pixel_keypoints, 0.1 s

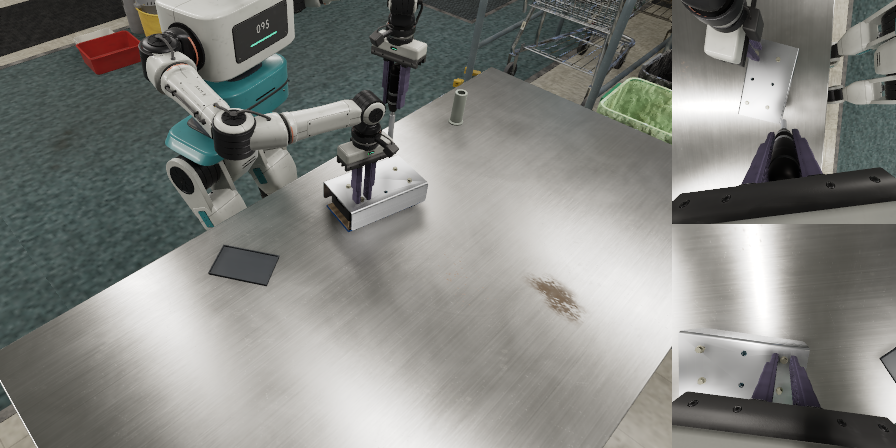R 66 -72 1349, -2 71 70, -86 34 -37, 21. L 150 -320 1376, -1 71 70, -80 -43 43, 30. Base. Camera 1745, 1 -71 -70

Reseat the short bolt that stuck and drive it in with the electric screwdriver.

R527400500527455497521458503 L560249499551311497562317502 B500500500
